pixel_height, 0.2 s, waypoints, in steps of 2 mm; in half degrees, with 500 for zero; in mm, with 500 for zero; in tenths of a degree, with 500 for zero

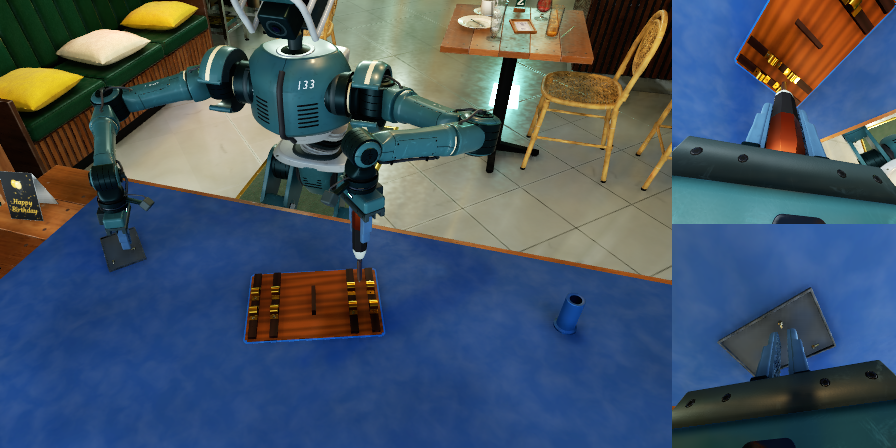R -586 870 977, -6 100 -2, 21 0 -98, 11. L 31 700 804, -1 100 0, -49 0 87, 31. Base. Camera 1663, -2 64 76, 100 3 0

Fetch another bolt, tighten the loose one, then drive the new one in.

R126243393500500501500 L370235476500500500469 B500500500
